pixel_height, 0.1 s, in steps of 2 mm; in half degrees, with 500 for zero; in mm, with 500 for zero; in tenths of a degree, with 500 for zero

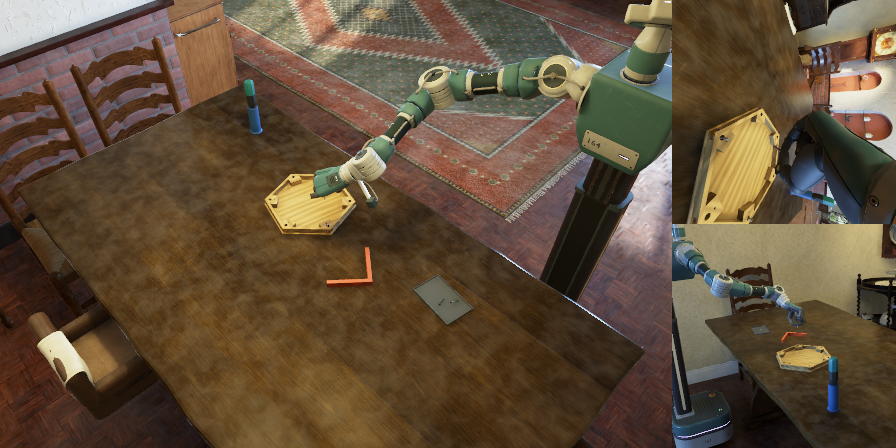R -61 1104 1177, -20 79 58, -93 2 -35, 0, tips 18 41 106, 19 53 107, 7 45 63, -10 43 56, -22 42 51. Base. Camera 2011, -1 72 69, 100 2 0

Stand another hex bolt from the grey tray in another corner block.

R323190451505510502500t501505498i501496498m500500500r500499501l500500500 B500500500
